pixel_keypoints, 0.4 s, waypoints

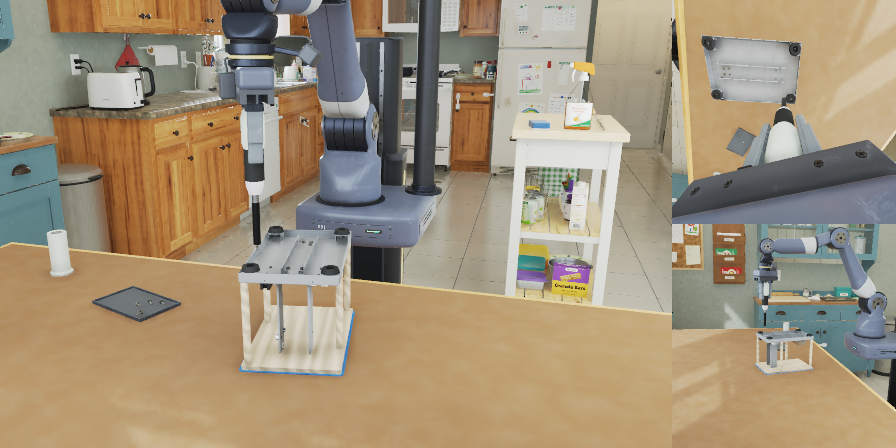R -120 -104 899, -1 96 28, 26 27 -93, 35. Base. Camera 484, 0 -96 -28

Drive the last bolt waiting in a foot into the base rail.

R433260546437379529432383565 B500500500
